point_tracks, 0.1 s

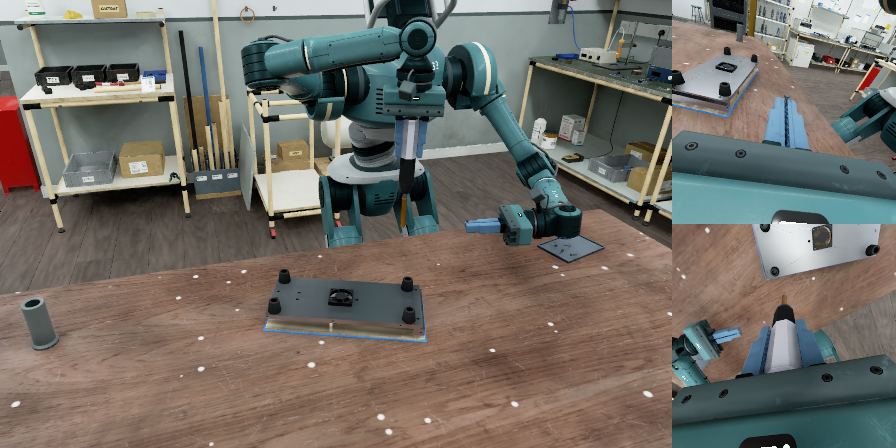R 142 -144 967, -1 89 46, -100 -4 5, 29. L 305 6 1124, -99 5 9, 5 -48 88, 2. Base. Camera 656, 1 -88 -47
0: (413.4, 86.9, 0.911)
1: (420.7, 149.7, 0.965)
2: (395.3, 148.9, 0.968)
10: (524.3, 223.1, 1.113)
11: (468.9, 223.4, 1.133)
12: (470.7, 228.1, 1.114)
base: (0.000, 0.000, 0.000)

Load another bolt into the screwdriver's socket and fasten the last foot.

0: (437.6, 84.7, 0.929)
1: (436.3, 146.3, 0.984)
2: (426.0, 146.0, 0.985)
10: (521.9, 223.9, 1.112)
11: (466.5, 222.6, 1.131)
12: (468.5, 227.7, 1.110)
